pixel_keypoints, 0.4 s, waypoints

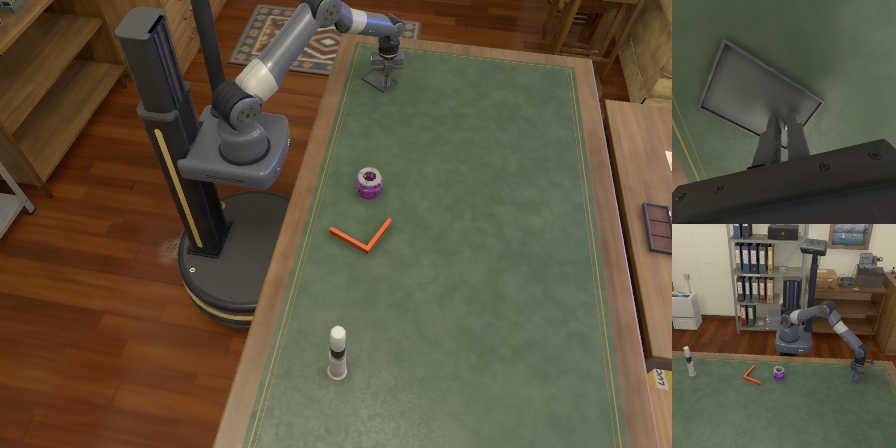R 179 -516 1863, -1 59 80, 100 -4 4, 10. Base. Camera 1205, 0 -59 -80

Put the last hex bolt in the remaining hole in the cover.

R551246500546288500551288500
